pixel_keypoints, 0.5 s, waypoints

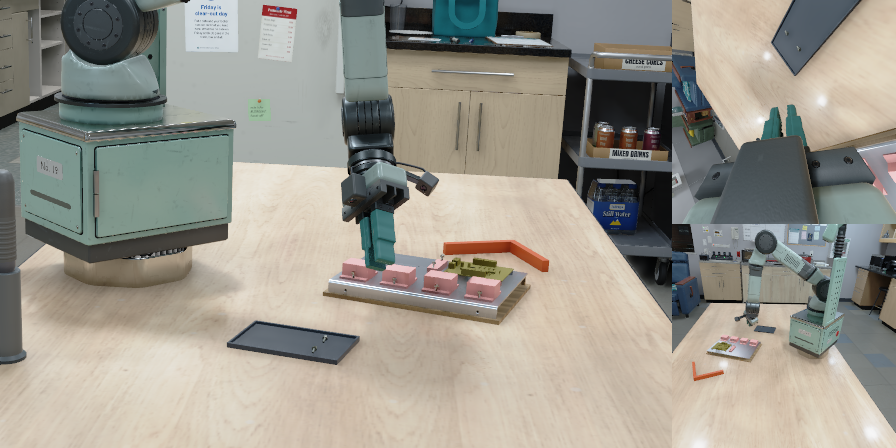R 59 45 1510, 6 88 -48, -55 43 72, 11. Camera 502, 4 -97 -24

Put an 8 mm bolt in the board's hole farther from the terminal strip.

R509478450507589443485590435
